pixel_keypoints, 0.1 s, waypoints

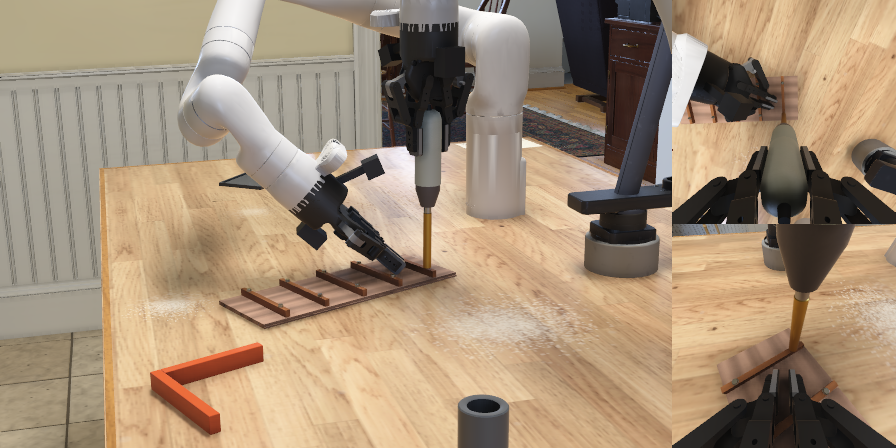R 70 44 1391, 75 62 21, 5 27 -96, 10. L 122 -117 1335, 2 96 28, 84 -17 52, 36. Camera 450, -3 -96 -27

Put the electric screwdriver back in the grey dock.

R484470502549547502551556502 L589223500603357497576363501
